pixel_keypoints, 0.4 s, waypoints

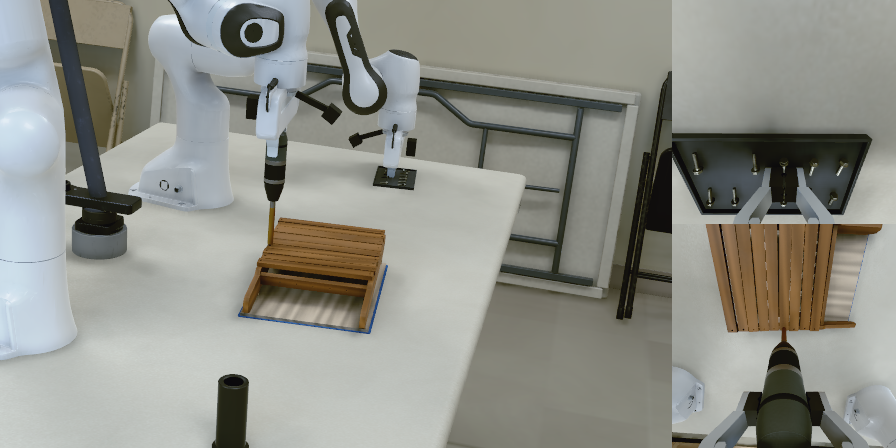R -103 -136 1834, -8 94 34, -14 33 -93, 37. L 133 -128 2548, -8 94 34, 11 -33 94, 2. Camera 751, 8 -94 -34

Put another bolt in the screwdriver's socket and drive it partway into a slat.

R444279500441378491438383509 L560337495554409493554411495
